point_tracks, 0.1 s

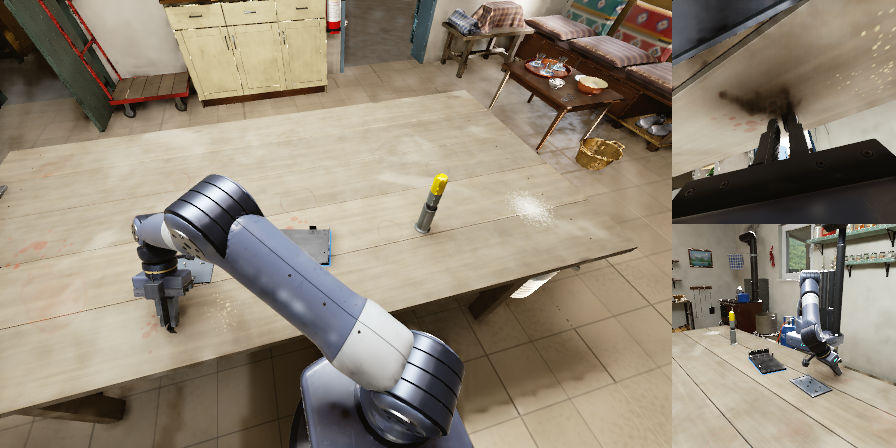R -395 229 670, 1 97 23, 100 -1 0, 13. Base. Camera 689, 0 -62 -78
0: (161.0, 272.1, 0.642)
1: (161.8, 319.3, 0.670)
2: (175.9, 319.1, 0.670)
base: (0.000, 0.000, 0.000)

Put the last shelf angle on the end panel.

0: (161.5, 274.0, 0.644)
1: (162.2, 321.0, 0.671)
2: (176.2, 320.8, 0.672)
